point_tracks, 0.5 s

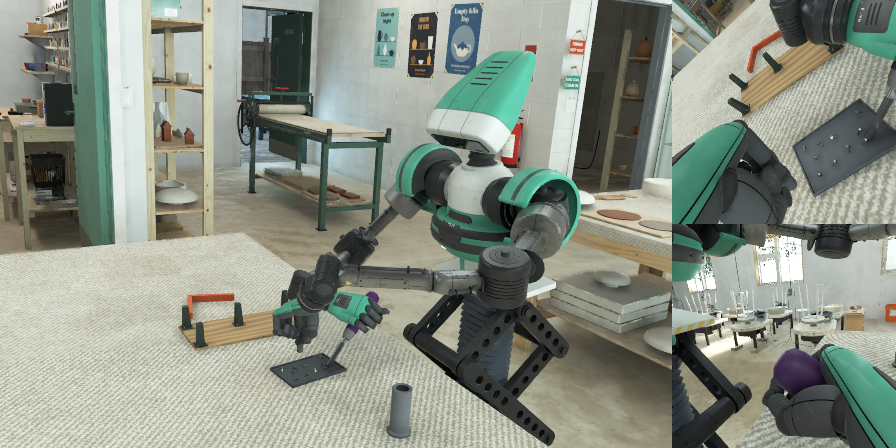R 115 239 1519, 72 58 39, 55 -14 -82, 0, tips 36 62 104, 20 35 72, 6 36 69, -9 32 63, -22 31 60. L -78 262 1320, -5 97 25, 60 22 -77, 0, tips 21 -44 81, 17 -48 124, 6 -43 74, -10 -40 66, -22 -39 60. Base. Camera 686, 5 -97 -25
0: (347.1, 294.8, 1.473)
1: (379.5, 321.1, 1.527)
2: (384.5, 321.0, 1.511)
3: (0.036, 0.062, 0.104)
4: (0.020, 0.035, 0.072)
5: (0.006, 0.036, 0.069)
6: (-0.009, 0.032, 0.063)
7: (-0.022, 0.031, 0.060)
10: (300.4, 293.4, 1.290)
11: (301.1, 348.3, 1.312)
12: (295.9, 344.8, 1.328)
13: (0.021, -0.044, 0.081)
14: (0.017, -0.048, 0.124)
15: (0.006, -0.043, 0.074)
16: (-0.010, -0.040, 0.066)
17: (-0.022, -0.039, 0.060)
base: (0.000, 0.000, 0.000)

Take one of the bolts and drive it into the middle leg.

0: (345.4, 296.7, 1.469)
1: (377.8, 323.3, 1.523)
2: (382.8, 323.3, 1.507)
3: (0.034, 0.065, 0.102)
4: (0.022, 0.045, 0.055)
5: (0.006, 0.045, 0.056)
6: (-0.010, 0.043, 0.054)
7: (-0.022, 0.040, 0.048)
10: (300.5, 293.4, 1.291)
11: (301.2, 348.3, 1.312)
12: (295.9, 344.8, 1.328)
14: (0.017, -0.048, 0.125)
